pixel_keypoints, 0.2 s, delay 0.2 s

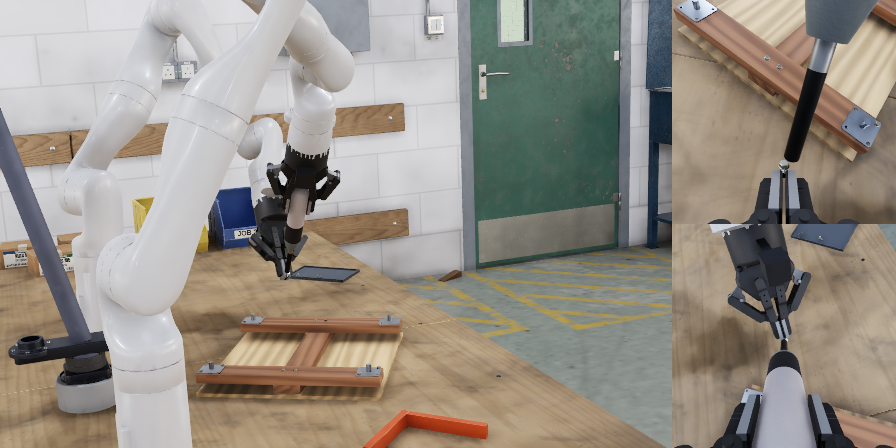R -68 -41 1738, -15 69 70, 99 11 10, 32. L -105 87 1901, 20 87 -45, -89 -2 -45, 2. Camera 584, -5 -98 -21

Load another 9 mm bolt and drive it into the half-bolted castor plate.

R470391500457464501468465499 L436482498443561499450561497
